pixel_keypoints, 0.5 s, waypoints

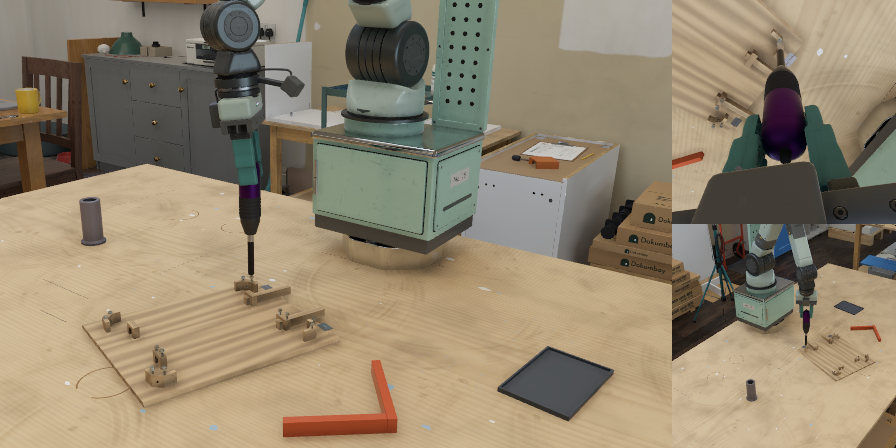R -134 -80 1068, 10 94 32, 7 -33 94, 34. Camera 485, 2 -95 -33

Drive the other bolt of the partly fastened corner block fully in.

R404315502413431517416427487
